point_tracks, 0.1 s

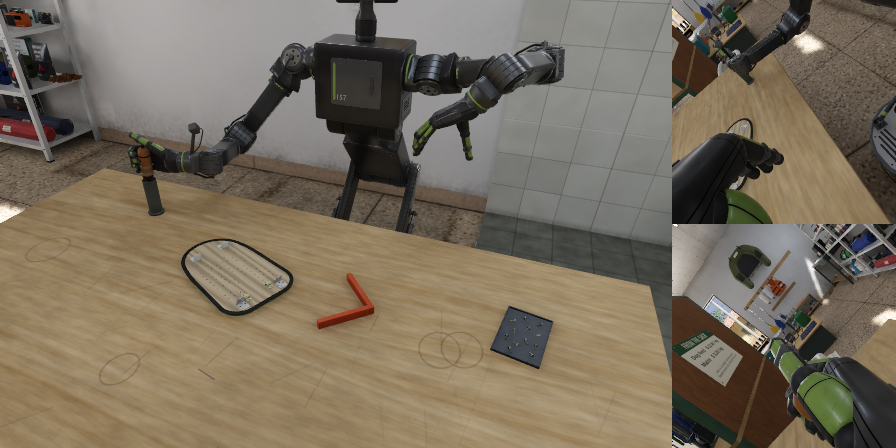R -571 -171 1272, -79 32 -53, -61 -44 65, 0, tips 65 96 80, 22 61 93, 5 55 87, -13 59 93, -32 68 91. L 254 -170 1098, 0 84 54, 93 20 -31, 96, tips 15 12 123, 21 -106 124, 4 -106 125, -13 -107 122, -28 -104 102. Base. Camera 728, 0 -84 -54
0: (168.9, 150.0, 1.335)
1: (127.2, 161.6, 1.266)
2: (124.9, 159.0, 1.279)
3: (0.065, 0.096, 0.080)
4: (0.022, 0.061, 0.093)
5: (0.005, 0.055, 0.087)
6: (-0.013, 0.059, 0.093)
7: (-0.032, 0.068, 0.091)
10: (449.4, 100.8, 1.033)
11: (467.8, 154.7, 1.079)
12: (418.5, 147.2, 1.116)
13: (0.015, 0.012, 0.123)
14: (0.021, -0.106, 0.124)
15: (0.004, -0.106, 0.125)
16: (-0.013, -0.107, 0.122)
17: (-0.028, -0.104, 0.102)
base: (0.000, 0.000, 0.000)

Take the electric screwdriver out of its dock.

0: (168.9, 150.3, 1.335)
1: (127.1, 161.6, 1.265)
2: (124.8, 159.0, 1.278)
3: (0.064, 0.095, 0.081)
4: (0.022, 0.058, 0.090)
5: (0.005, 0.054, 0.086)
6: (-0.012, 0.056, 0.089)
7: (-0.031, 0.063, 0.087)
10: (449.6, 101.0, 1.033)
11: (467.9, 154.8, 1.079)
12: (418.7, 147.3, 1.116)
